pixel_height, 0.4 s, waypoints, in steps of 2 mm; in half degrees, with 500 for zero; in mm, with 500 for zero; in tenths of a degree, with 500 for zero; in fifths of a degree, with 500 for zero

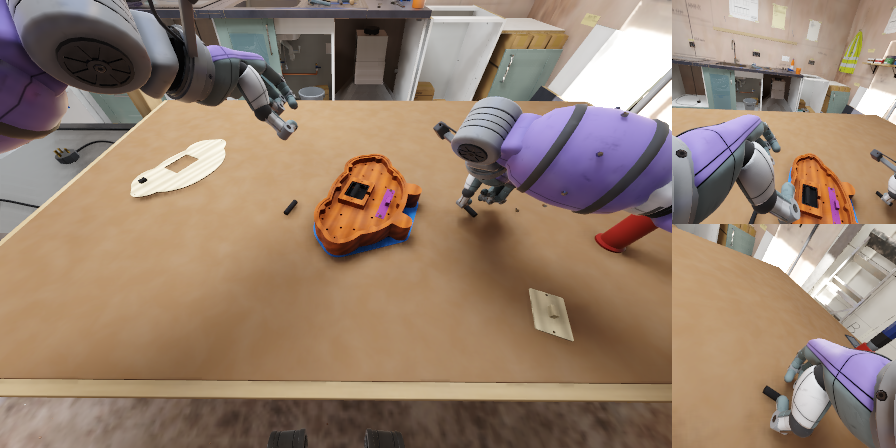R 306 361 362, 0 100 0, 93 0 36, 13, tips 17 28 106, 18 67 108, 6 44 75, -10 40 66. L -59 165 348, 66 75 10, 8 6 -99, 31, tips 15 -15 108, 16 -79 108, 6 -43 74, -10 -40 66. Base. Head 0 50. Camera 1146, 0 77 64, 100 0 0

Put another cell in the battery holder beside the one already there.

R467212379500500500499t500500500i500500500m500500500r500500500 L296118491500500500499t499499500i500500500m500500500r500500499 B500500500
